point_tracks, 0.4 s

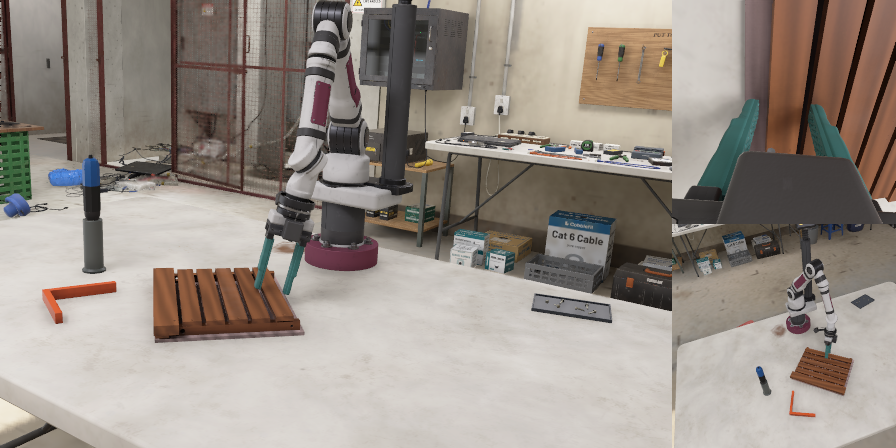R -118 114 1321, -28 95 16, -93 -22 -30, 44. Camera 468, 5 -97 -24
0: (289.1, 223.5, 1.301)
1: (288.4, 287.1, 1.330)
2: (255.8, 280.6, 1.311)

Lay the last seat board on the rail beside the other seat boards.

0: (288.6, 223.5, 1.301)
1: (286.0, 286.8, 1.329)
2: (257.2, 281.0, 1.312)
